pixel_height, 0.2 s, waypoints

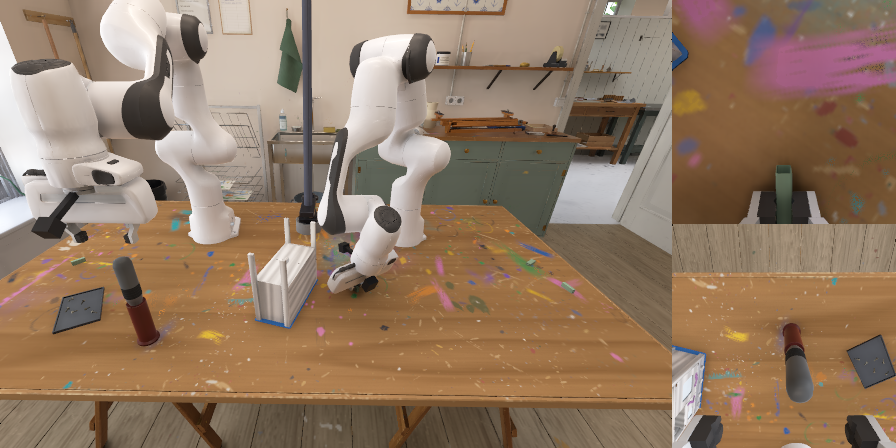R -420 288 503, 0 100 0, -100 0 1, 80. L 65 573 734, -21 93 31, 83 0 56, 8. Camera 591, 1 45 89, 100 -1 0

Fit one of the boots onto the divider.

L355282026500500500492
